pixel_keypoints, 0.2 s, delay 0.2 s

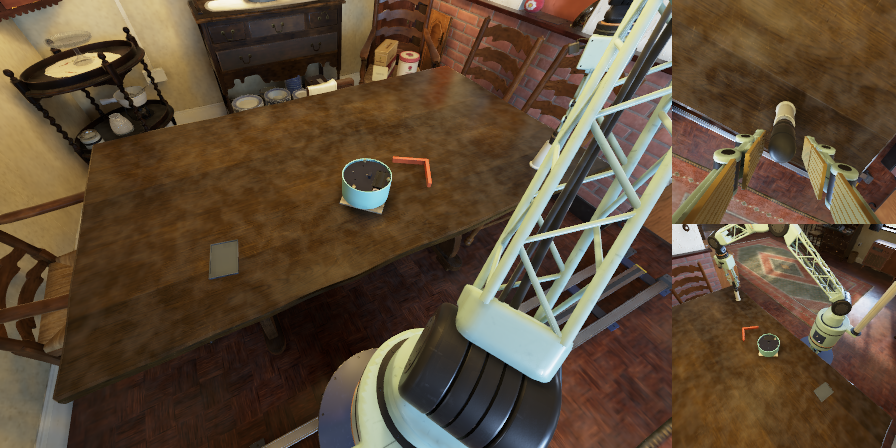R 759 -334 875, 12 71 70, 70 -56 45, 56. Base. Camera 670, 0 -61 -79

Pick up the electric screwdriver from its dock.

R744300526722363524729350523 B500500500
